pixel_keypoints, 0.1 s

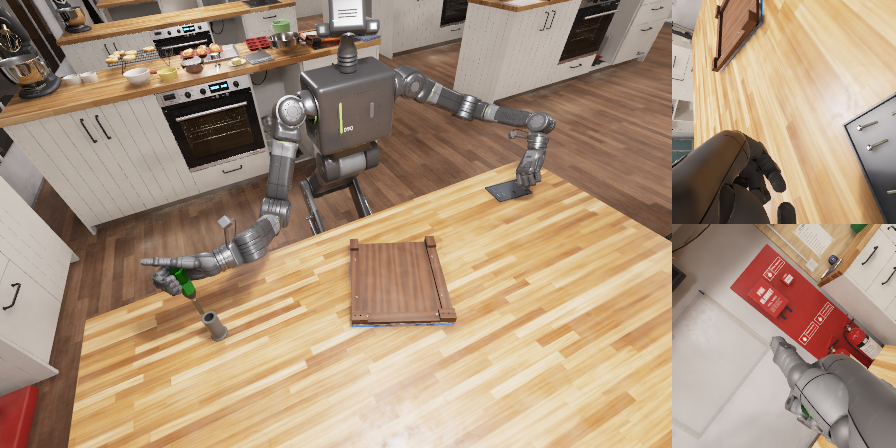R -379 154 694, -35 68 -65, -94 -20 30, 0, tips 65 95 80, 22 47 76, 5 47 76, -12 45 76, -30 52 78. L 708 -134 1174, 44 81 40, 77 -56 30, 3, tips 18 -34 106, 18 -60 107, 6 -43 74, -10 -40 66, -21 -39 59. Base. Camera 850, -7 -72 -69

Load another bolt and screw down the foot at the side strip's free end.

R359544499328607500321603500t499500500i500500497m500500497r500500498l500500500 L687399514689441523687443525t499500500i500500500m500500500r500500500l500500500 B500500500
